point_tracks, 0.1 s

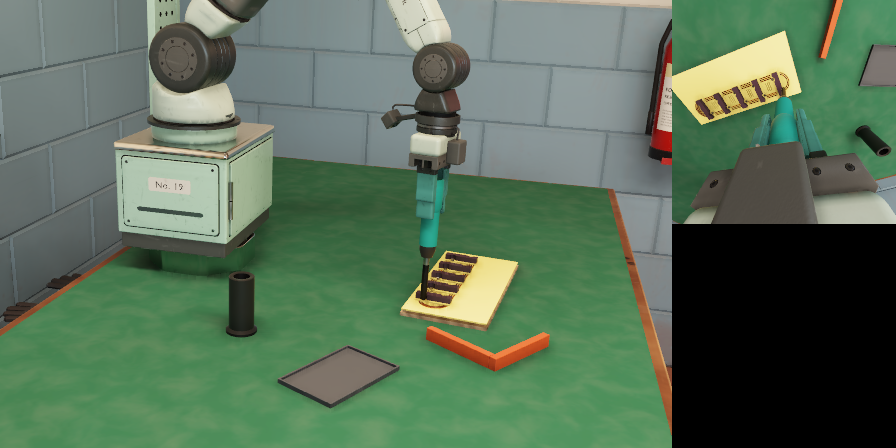R 152 -26 1335, -4 96 29, -48 23 -85, 34. Camera 552, 4 -95 -31
0: (435.5, 132.7, 1.301)
1: (436.1, 203.1, 1.358)
2: (423.2, 210.3, 1.312)

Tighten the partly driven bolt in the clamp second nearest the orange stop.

0: (435.6, 132.9, 1.301)
1: (432.1, 205.4, 1.344)
2: (427.2, 208.2, 1.326)
